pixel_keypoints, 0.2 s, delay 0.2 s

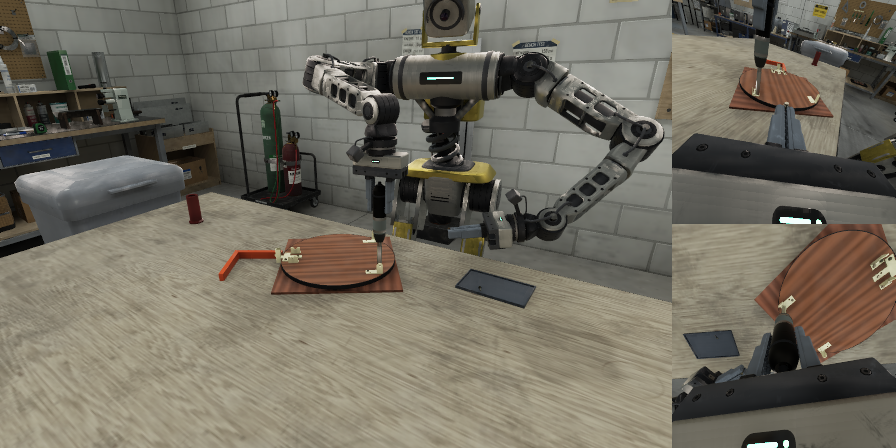R 98 -39 890, 3 93 36, -87 -15 47, 31. L 278 21 947, -96 10 25, 20 -37 91, 2. Base. Camera 481, -4 -93 -37

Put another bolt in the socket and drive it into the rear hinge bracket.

R543397502551478505534474500 L669505500615510497616514503 B500500500
